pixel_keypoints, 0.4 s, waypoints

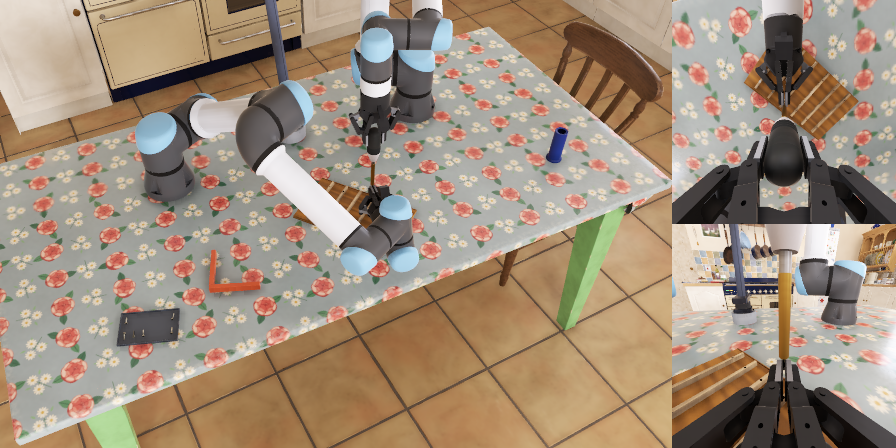R 108 -87 1875, -22 -63 75, 97 -18 14, 2. L 101 -233 1754, 2 69 73, -98 17 -13, 36. Camera 2151, -1 -68 -73

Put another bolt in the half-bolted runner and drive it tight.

R549492500534453500539451499 L538312500529366505545370495
